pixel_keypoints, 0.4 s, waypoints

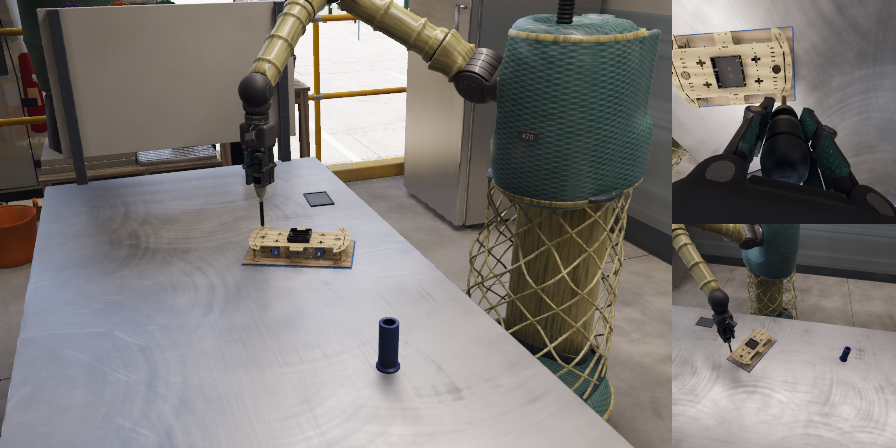R -203 -125 1718, 0 92 40, -90 -17 40, 35. Base. Camera 750, -1 -92 -39

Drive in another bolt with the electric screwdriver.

R420367500430433501416430499 B500500500
